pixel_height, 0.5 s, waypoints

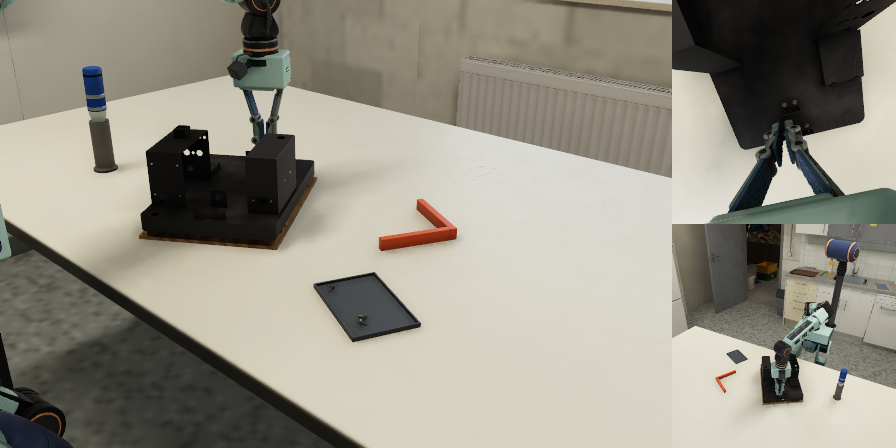R -135 444 1303, 1 100 0, -98 1 18, 6. Base. Camera 514, 0 42 91, 100 0 0

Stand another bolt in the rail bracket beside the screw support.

R265149065500500500494 B500500500
